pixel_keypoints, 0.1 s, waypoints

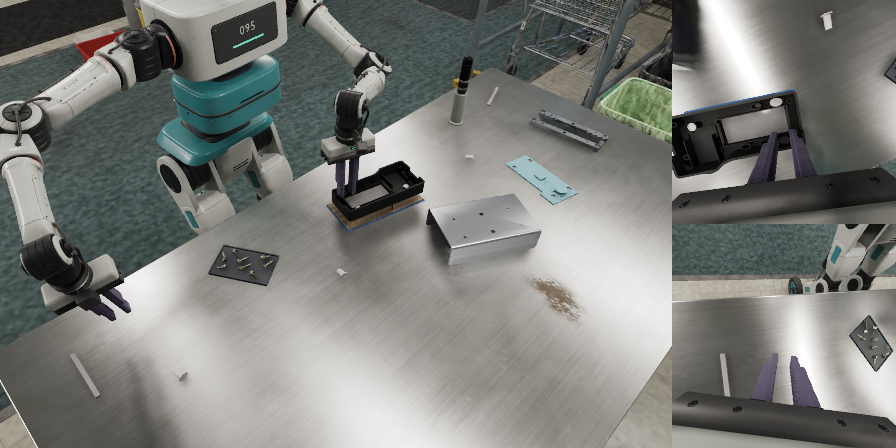R -452 178 1100, 9 48 87, 87 -46 16, 22. L 27 -89 1399, -2 72 70, -89 30 -34, 21. Base. Camera 1745, 1 -71 -70

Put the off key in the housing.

R235612491251663481270646486 L512394500504451501515446500 B500500500
